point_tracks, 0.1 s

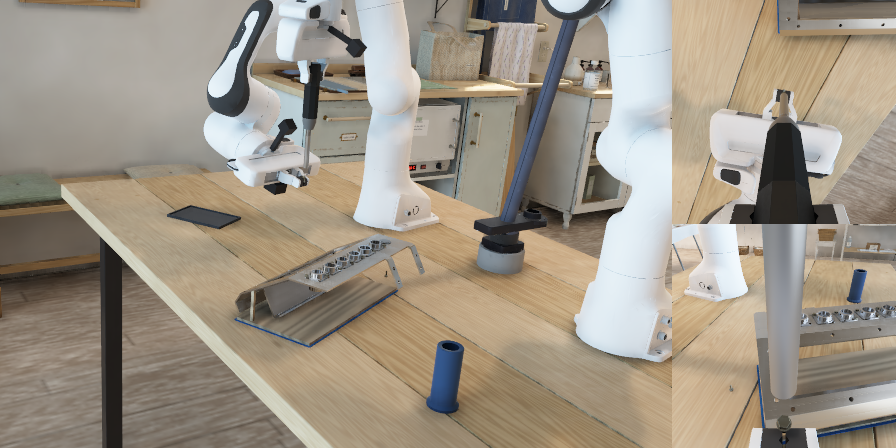R -74 -88 1596, 70 46 -54, -67 18 -72, 2. L -46 -290 1517, -9 94 33, -54 23 -81, 28. Camera 595, 8 -95 -31
0: (260.6, 155.9, 1.660)
1: (302.5, 179.4, 1.603)
2: (295.1, 180.9, 1.588)
10: (317.0, 11.2, 1.478)
11: (304.6, 75.5, 1.498)
12: (318.4, 73.6, 1.537)

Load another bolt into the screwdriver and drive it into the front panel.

0: (260.5, 155.8, 1.661)
1: (302.1, 179.4, 1.603)
2: (295.2, 180.8, 1.589)
10: (317.1, 10.6, 1.478)
11: (308.8, 74.3, 1.509)
12: (314.5, 73.6, 1.525)
